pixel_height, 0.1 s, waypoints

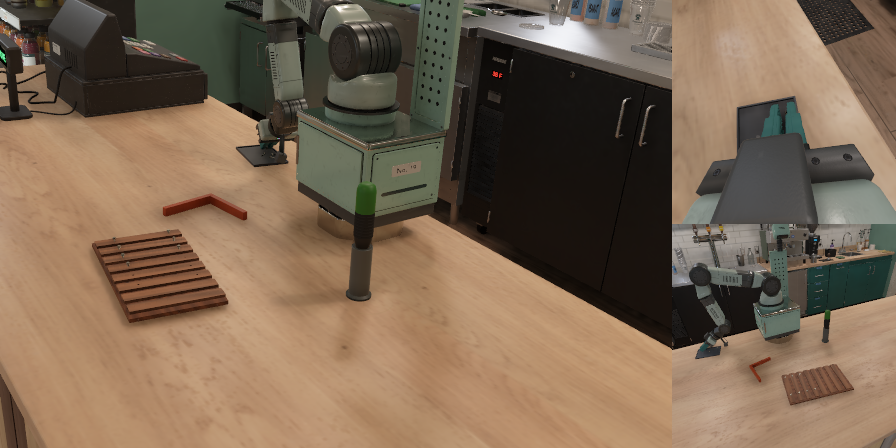R -149 713 2086, -32 62 72, 91 0 40, 10. Camera 736, 2 41 91, 100 -6 0

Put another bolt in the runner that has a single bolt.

R265142022499500500500
